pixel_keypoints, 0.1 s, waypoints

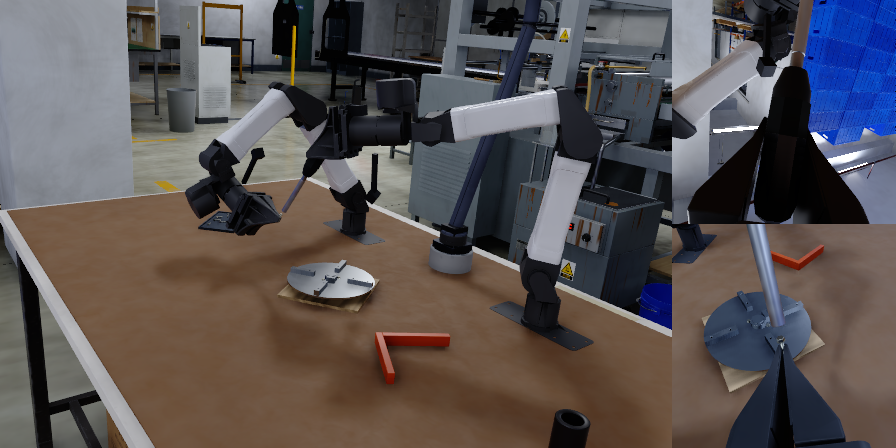R -127 -15 1311, 60 60 -54, -67 0 -74, 1. L -42 -141 1230, -90 -5 44, -44 23 -87, 29. Camera 531, 6 -95 -31

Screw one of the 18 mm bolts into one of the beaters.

R412437497444483495438483499 L533394500474395503483392496
